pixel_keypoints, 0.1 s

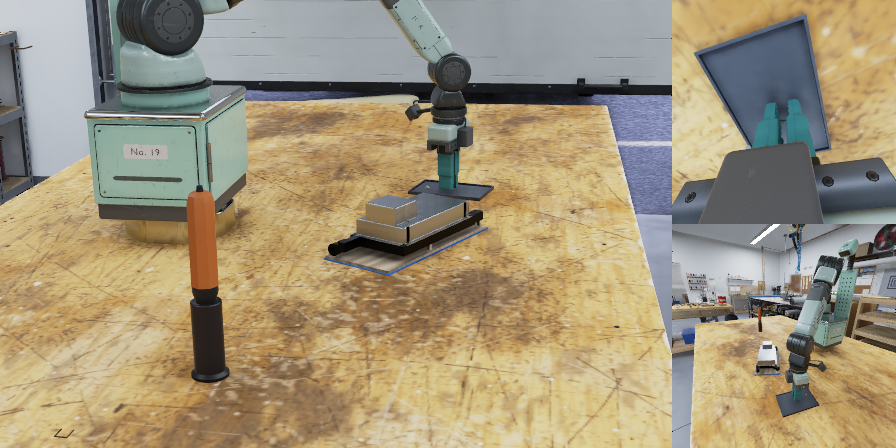R 223 -83 2086, 3 95 30, -52 27 -81, 11. Camera 570, -2 -95 -30

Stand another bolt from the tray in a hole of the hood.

R611350500613436499608440502
